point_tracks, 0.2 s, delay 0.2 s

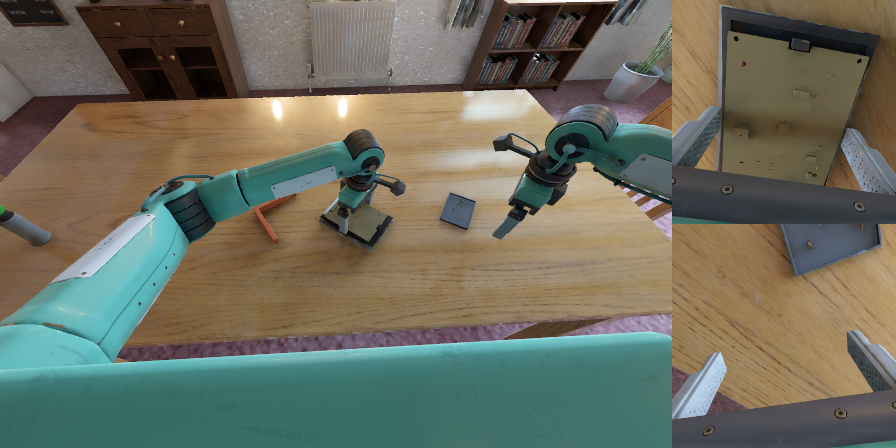R 383 -20 572, 1 58 81, 60 -65 46, 110. L 55 -27 700, 0 58 81, -58 66 -47, 110. Base. Head -3 54. Camera 585, 0 -58 -81
0: (542.0, 174.6, 0.474)
1: (498.0, 233.9, 0.542)
2: (515.2, 196.6, 0.602)
10: (358.6, 181.7, 0.602)
11: (341.5, 229.0, 0.669)
12: (367.6, 198.3, 0.731)
base: (0.000, 0.000, 0.000)
head: (-0.054, 0.944)

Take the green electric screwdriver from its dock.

0: (543.1, 173.2, 0.471)
1: (498.7, 233.0, 0.539)
2: (515.9, 195.5, 0.599)
10: (358.5, 180.4, 0.599)
11: (341.4, 228.1, 0.666)
12: (367.6, 197.2, 0.727)
